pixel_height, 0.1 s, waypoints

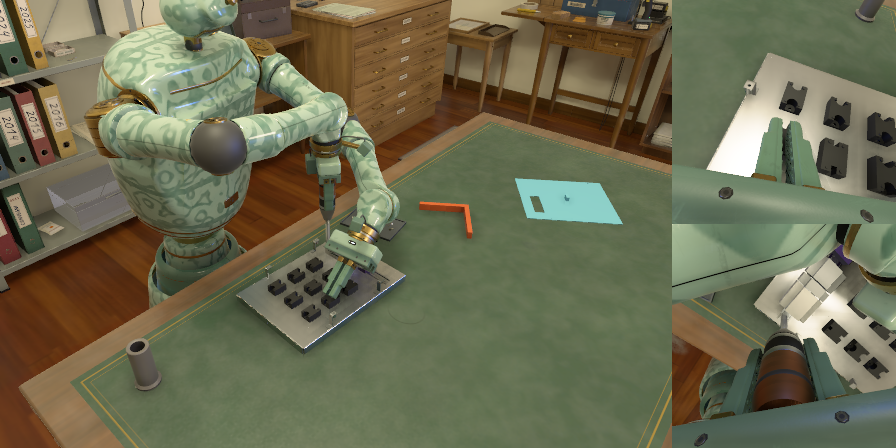R -24 624 1006, 0 100 0, 14 0 -99, 38. L -14 727 811, -49 58 -65, -80 0 60, 6. Base. Camera 775, 0 57 82, 100 1 0

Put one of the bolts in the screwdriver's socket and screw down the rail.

R326200147500502500490 L330290047500500500502 B500500500
